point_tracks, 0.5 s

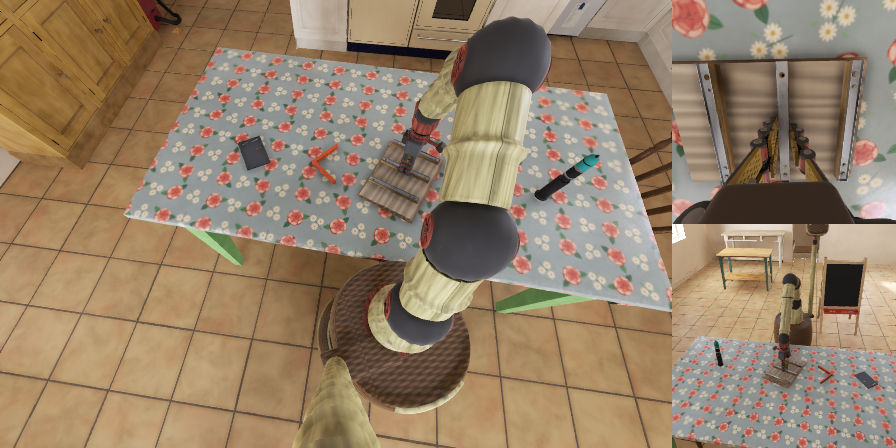R 267 -216 995, 0 39 92, 49 -80 34, 16. Base. Camera 1623, 0 -40 -91
0: (413.8, 145.3, 0.884)
1: (403.2, 169.8, 0.989)
2: (407.0, 162.9, 1.001)
base: (0.000, 0.000, 0.000)

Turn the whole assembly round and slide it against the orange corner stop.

0: (408.0, 144.1, 0.886)
1: (399.6, 167.5, 0.992)
2: (400.2, 163.1, 1.000)
